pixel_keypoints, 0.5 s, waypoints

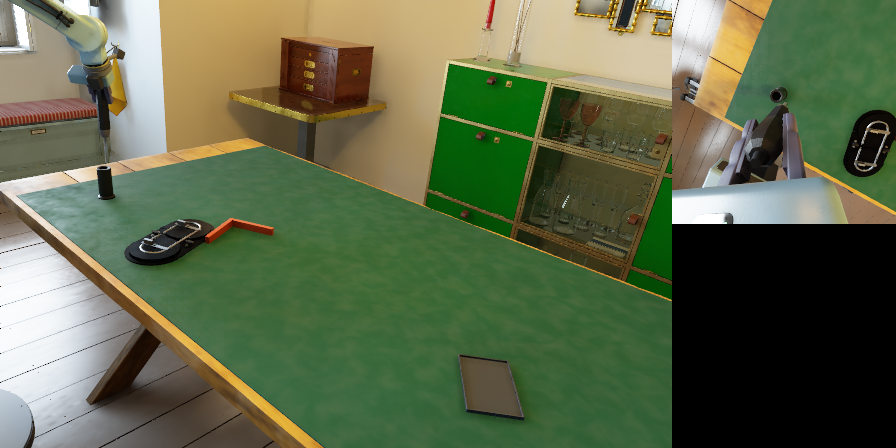R -619 -340 1433, -7 64 77, 99 11 0, 28. Base. Camera 640, 8 -91 -42

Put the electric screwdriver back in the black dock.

R253253515263310514270311514
